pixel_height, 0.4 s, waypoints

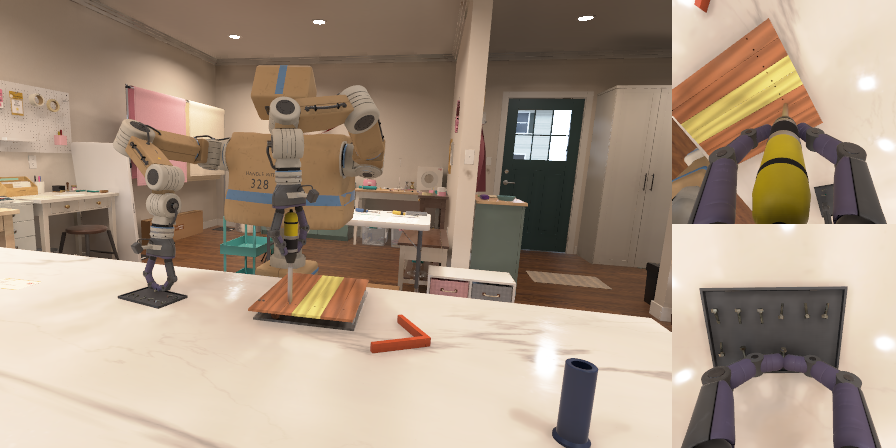R -466 369 1051, -5 99 -10, -88 0 47, 0, tips 0 -8 130, 0 6 130. L -96 204 911, 5 100 0, -63 4 -78, 25, tips 0 22 145, 0 -20 146. Base. Camera 378, 1 16 99, 100 -4 0

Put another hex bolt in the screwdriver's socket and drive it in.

Rt500503498i500496497 L290249170500500500485t500478491i500535481
